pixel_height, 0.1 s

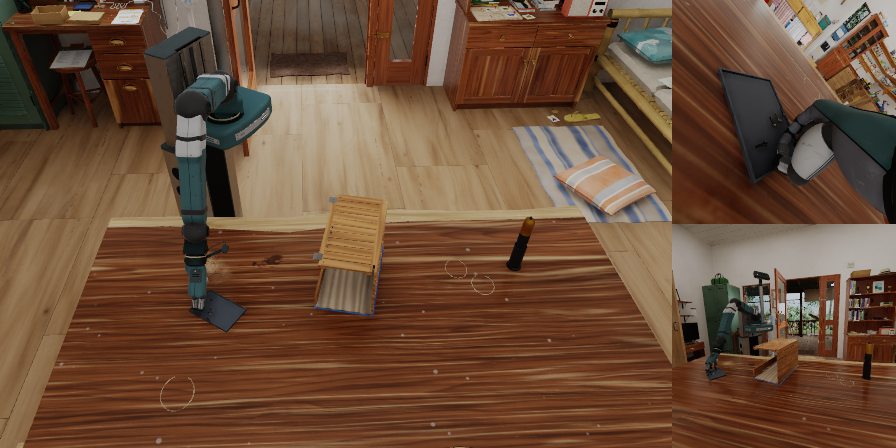R -399 1283 983, -7 100 -5, 6 -4 -100, 0, tips 18 39 106, 19 52 108, 7 44 69. Base. Camera 1282, 1 69 73, 100 -1 0

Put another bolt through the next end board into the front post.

R201305000t501503499i501498499m500500501 B500500500
